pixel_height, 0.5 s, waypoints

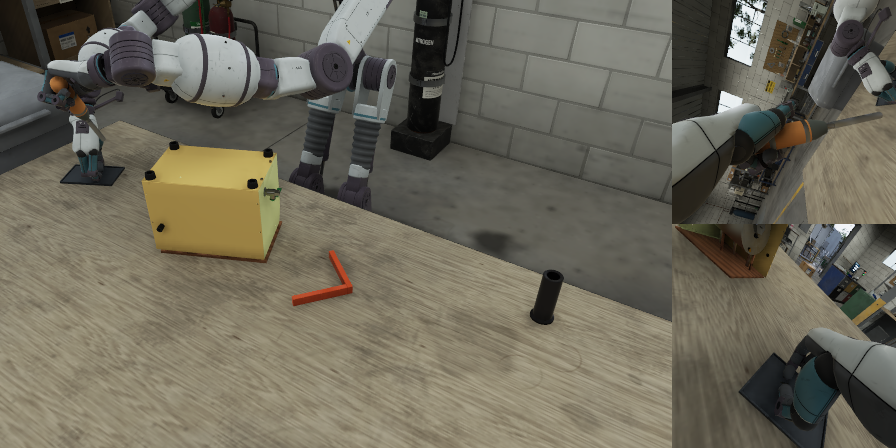R -665 848 1410, 0 100 1, 12 1 -99, 2, tips 24 42 133, 27 74 136, 9 54 92. L -600 530 1110, -61 74 -29, 72 37 -59, 0, tips 85 -117 98, 31 -39 87, 7 -40 73. Base. Camera 856, 0 58 81, 100 0 0

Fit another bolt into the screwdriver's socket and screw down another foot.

R098177000500500500501t500500500i500501500m500500500 L046116328500500500500t498500501i501500494m500495497 B500500500
